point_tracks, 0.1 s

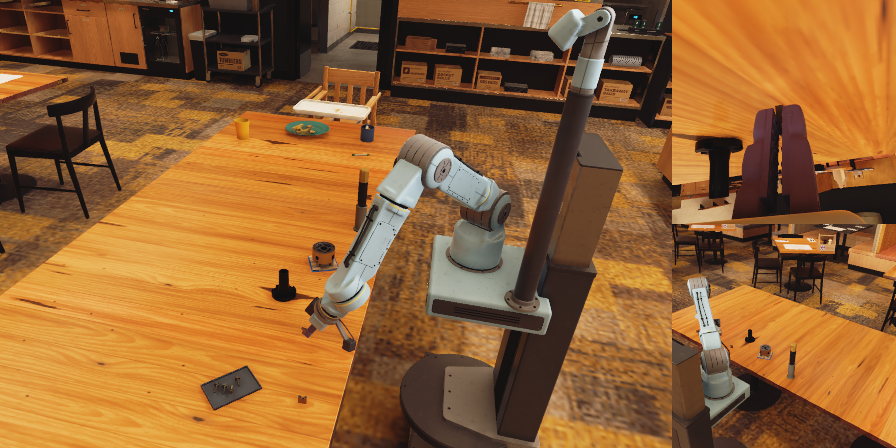R -64 264 1227, -46 62 63, -49 41 -77, 4. Base. Camera 881, 4 -87 -49
0: (331.4, 305.1, 1.151)
1: (311.6, 327.7, 1.236)
2: (306.4, 333.3, 1.217)
base: (0.000, 0.000, 0.000)

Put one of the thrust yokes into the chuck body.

0: (326.9, 285.4, 1.174)
1: (312.8, 313.8, 1.254)
2: (308.6, 318.3, 1.239)
